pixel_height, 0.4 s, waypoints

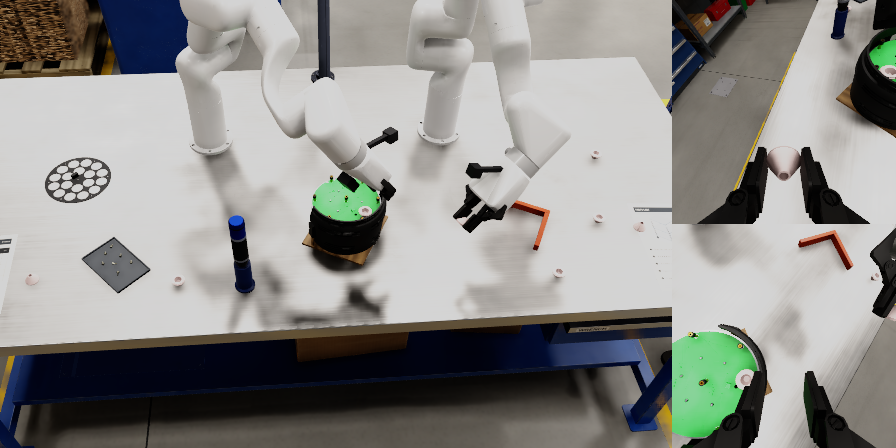R 118 1099 1071, 48 85 22, 65 -17 -74, 37. L 314 1135 1014, -66 62 -42, -40 18 90, 31. Camera 1337, 1 75 66, 100 -2 0

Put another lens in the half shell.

R388187252536553483505 L468187278484492561484
